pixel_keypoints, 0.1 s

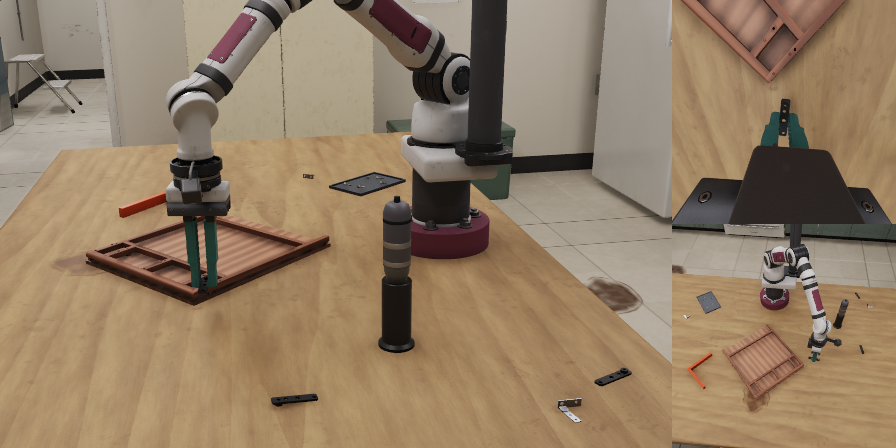R -186 76 1122, 1 95 32, 100 -1 -2, 11. Camera 1254, -2 -95 -33

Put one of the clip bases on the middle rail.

R364442529362558533377562525
